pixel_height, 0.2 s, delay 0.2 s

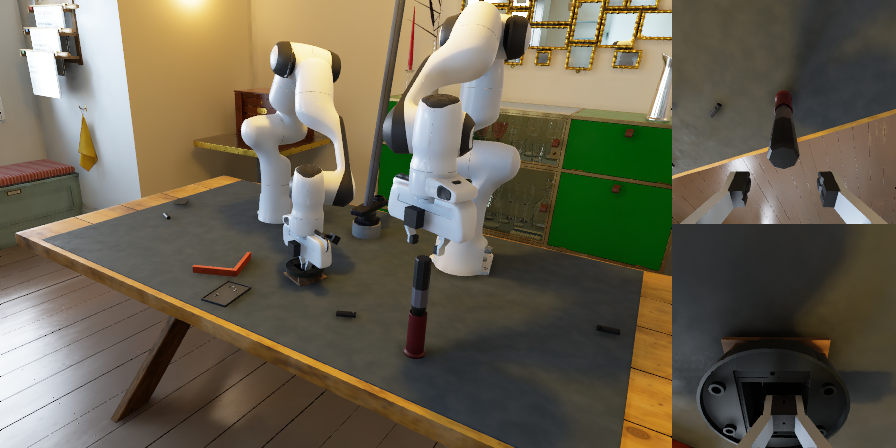R -70 597 1241, -2 100 0, 57 1 -82, 0. L 190 372 893, 0 100 0, 60 0 -80, 56. Camera 633, 1 35 94, 100 -3 0

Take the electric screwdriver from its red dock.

R305264038500500500507 L425242261
